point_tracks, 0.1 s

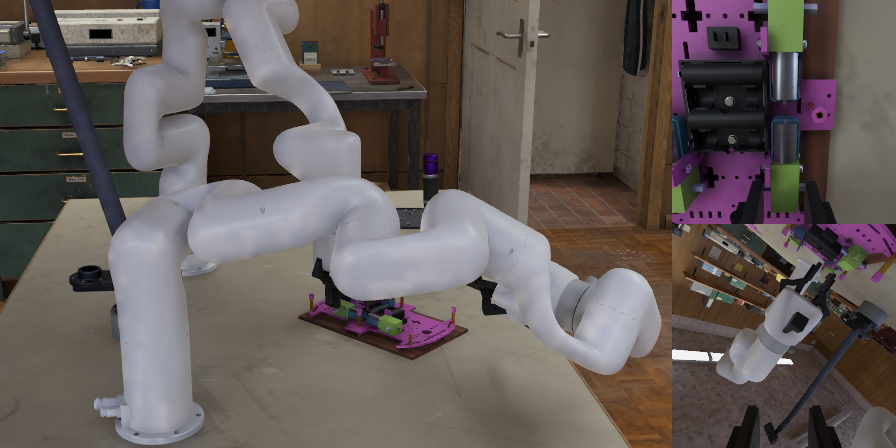R 224 71 1554, -76 -30 57, -58 72 -39, 34. L 7 117 1774, 1 96 30, -67 22 -70, 28. Camera 709, 0 -95 -30
0: (548.9, 295.3, 1.486)
1: (489.1, 255.9, 1.565)
2: (471.0, 281.6, 1.544)
10: (338.4, 224.2, 1.739)
11: (329.6, 293.0, 1.757)
12: (348.0, 285.6, 1.791)

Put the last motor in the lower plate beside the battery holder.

0: (548.7, 295.2, 1.486)
1: (489.0, 255.8, 1.565)
2: (470.9, 281.5, 1.544)
10: (338.2, 212.0, 1.732)
11: (329.3, 281.2, 1.750)
12: (347.8, 274.0, 1.784)
